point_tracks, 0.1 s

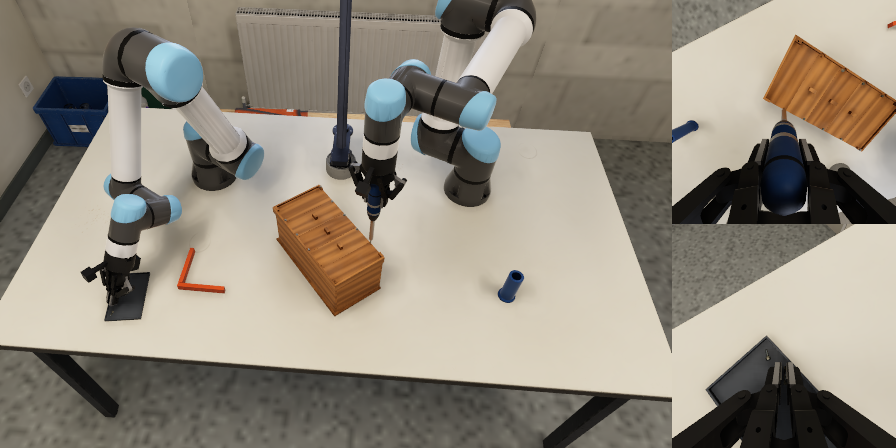R -601 194 1329, -33 85 41, -77 -49 40, 6. L 92 -65 1156, -1 64 77, -89 -35 28, 34. Camera 1197, 0 -63 -78
0: (118.6, 258.5, 1.280)
1: (114.7, 297.7, 1.324)
2: (109.0, 292.4, 1.334)
10: (378.2, 157.3, 1.064)
11: (363.9, 191.3, 1.164)
12: (384.8, 199.0, 1.149)

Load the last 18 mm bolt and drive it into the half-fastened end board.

0: (118.6, 259.2, 1.282)
1: (115.0, 298.5, 1.326)
2: (108.8, 292.8, 1.337)
10: (378.2, 157.6, 1.064)
11: (365.7, 192.3, 1.163)
12: (382.9, 198.6, 1.151)
